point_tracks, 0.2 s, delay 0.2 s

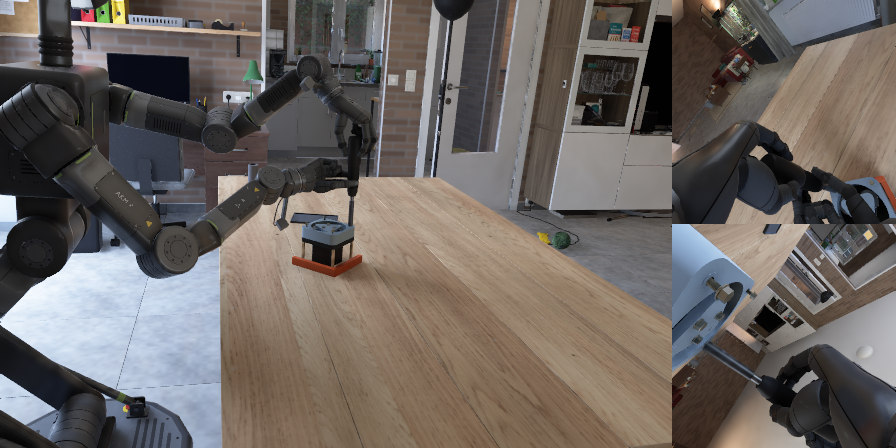R 41 -107 1372, 100 1 -4, 4 -32 95, 22, tips 14 27 124, 23 64 125, 6 65 125, -10 43 56, -22 42 51. L 45 -178 1343, 2 94 34, -95 -9 29, 26, tips 16 -25 124, 23 -64 125, 7 -68 125, -10 -43 56, -22 -42 51. Base. Camera 536, 5 -95 -31
0: (303.5, 180.3, 1.377)
1: (351.1, 182.5, 1.352)
2: (351.4, 178.4, 1.392)
3: (0.014, 0.027, 0.124)
4: (0.023, 0.064, 0.125)
5: (0.006, 0.065, 0.125)
6: (-0.010, 0.043, 0.056)
7: (-0.022, 0.042, 0.051)
10: (353.2, 100.9, 1.303)
11: (344.4, 150.2, 1.350)
12: (362.4, 151.1, 1.337)
13: (0.016, -0.025, 0.124)
14: (0.023, -0.064, 0.125)
15: (0.007, -0.068, 0.125)
16: (-0.010, -0.043, 0.056)
17: (-0.022, -0.042, 0.051)
base: (0.000, 0.000, 0.000)

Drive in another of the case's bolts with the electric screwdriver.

0: (303.4, 177.3, 1.373)
1: (351.2, 178.7, 1.355)
2: (351.4, 176.2, 1.381)
3: (0.019, 0.052, 0.116)
4: (0.021, 0.048, 0.120)
5: (0.006, 0.052, 0.120)
6: (-0.011, 0.043, 0.056)
7: (-0.021, 0.042, 0.051)
10: (353.5, 96.6, 1.299)
11: (347.9, 146.3, 1.344)
12: (359.8, 146.9, 1.335)
13: (0.014, -0.050, 0.116)
14: (0.021, -0.053, 0.122)
15: (0.006, -0.054, 0.120)
